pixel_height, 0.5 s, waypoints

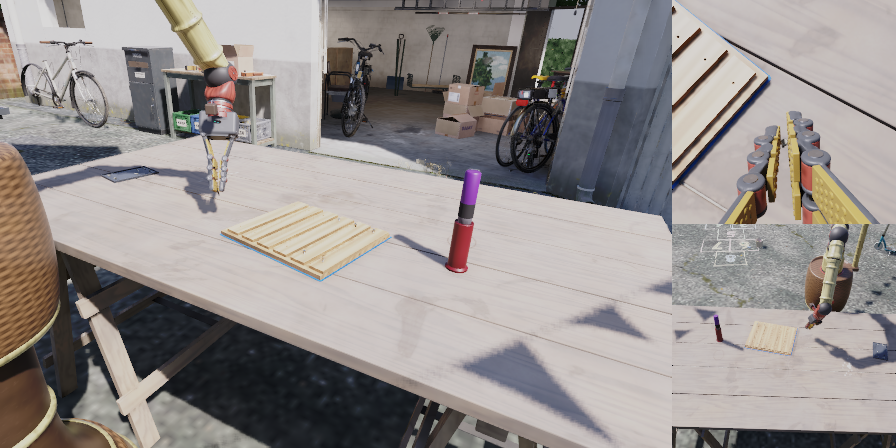R -284 342 979, 2 89 -46, -100 -1 -7, 6. Base. Camera 437, 2 41 91, 100 -4 0

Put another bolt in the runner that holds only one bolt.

R268215069476534501496 B500500500
